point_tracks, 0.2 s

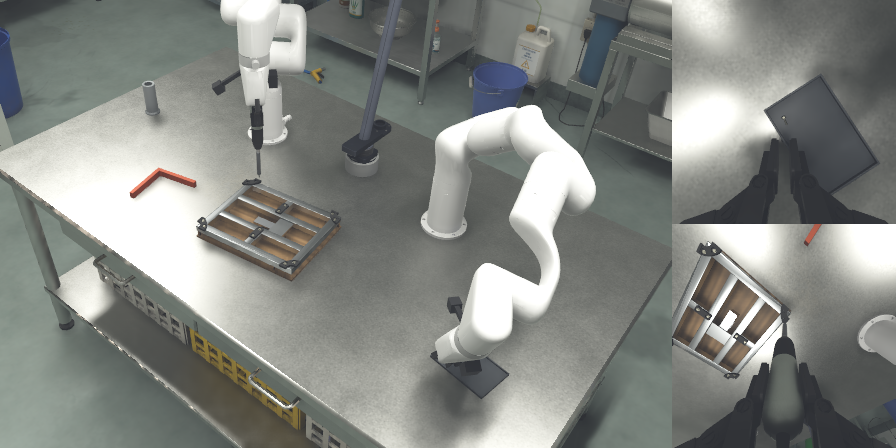R -207 -286 1785, -4 76 65, -16 -65 75, 31. L 250 285 1462, -10 41 91, 99 -8 15, 11. Camera 1989, 3 -75 -66
0: (253.9, 71.3, 1.707)
1: (256.3, 118.1, 1.766)
2: (254.9, 107.9, 1.804)
10: (467.8, 342.8, 1.353)
11: (459.2, 355.9, 1.464)
12: (445.2, 357.4, 1.460)

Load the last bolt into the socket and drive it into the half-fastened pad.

0: (253.9, 70.9, 1.706)
1: (255.9, 114.7, 1.777)
2: (255.3, 110.6, 1.792)
10: (467.8, 342.7, 1.353)
11: (459.1, 355.9, 1.464)
12: (445.1, 357.4, 1.460)
